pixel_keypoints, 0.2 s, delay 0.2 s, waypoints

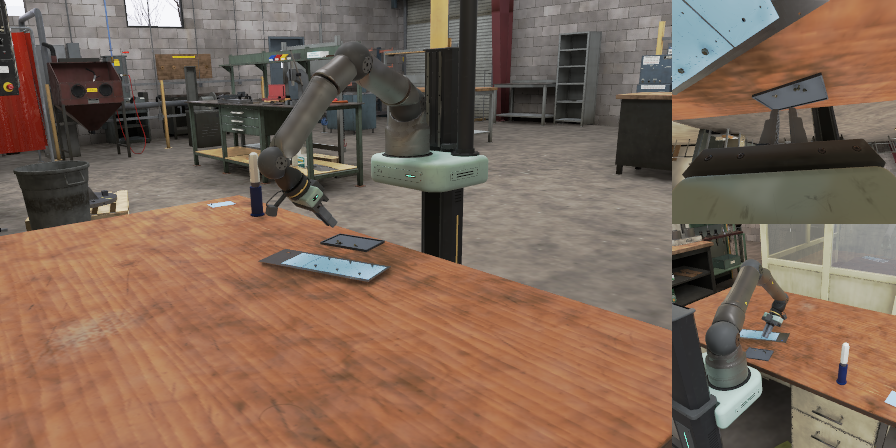R -17 -7 1452, 59 62 52, -54 -18 82, 13. Base. Camera 1209, -3 -97 -26

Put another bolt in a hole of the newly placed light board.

R460455542497496513496492516 B500500500
